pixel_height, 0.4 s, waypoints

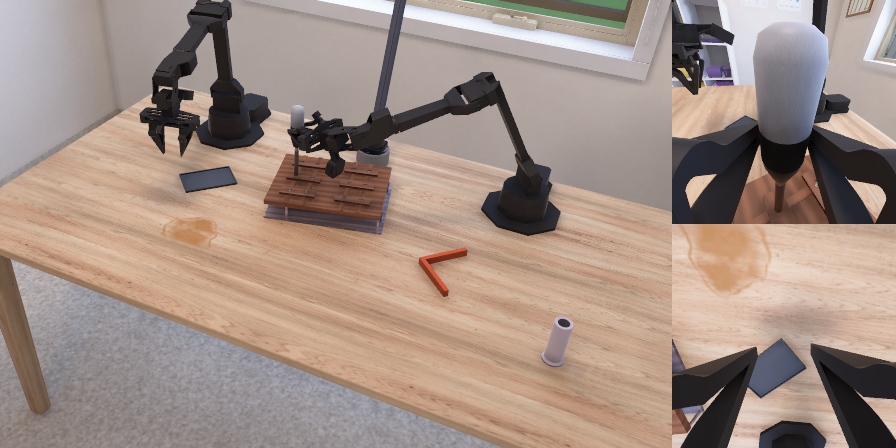R -389 929 1577, 0 100 0, -97 0 24, 48. L -69 880 1619, -75 25 61, 63 1 78, 36. Camera 1085, 2 59 81, 100 -4 0

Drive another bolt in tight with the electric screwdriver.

R172149156500500500499 L296131201501500503491
